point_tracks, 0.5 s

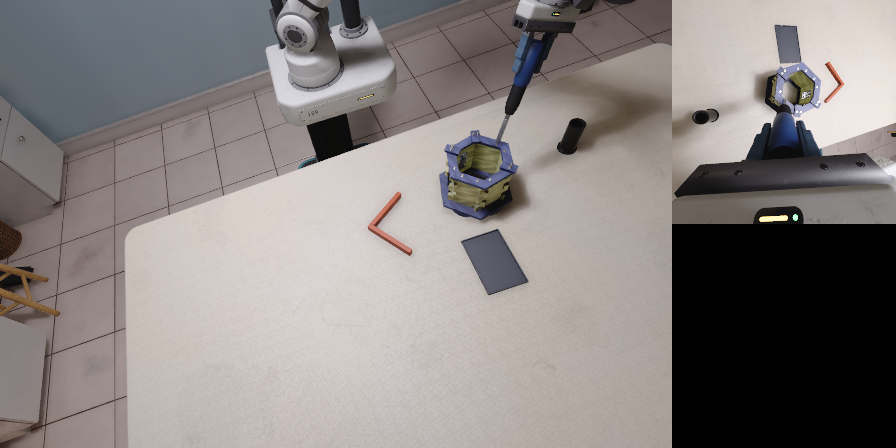R 403 -332 867, -9 77 63, -97 8 -24, 34. Base. Camera 937, -17 -50 -85
0: (550.0, 2.3, 0.792)
1: (537.0, 65.7, 0.873)
2: (514.9, 65.3, 0.860)
base: (0.000, 0.000, 0.000)

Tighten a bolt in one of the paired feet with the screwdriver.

0: (541.1, -6.0, 0.755)
1: (528.0, 58.5, 0.841)
2: (510.5, 59.9, 0.834)
